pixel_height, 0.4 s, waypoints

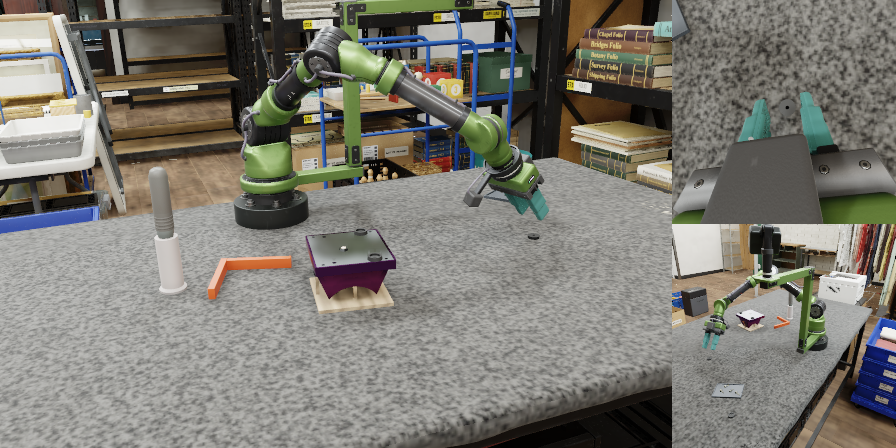R 369 402 1167, 53 77 35, 56 0 -83, 36. Camera 467, -1 34 94, 100 4 0

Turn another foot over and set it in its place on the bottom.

R532207065501499499500
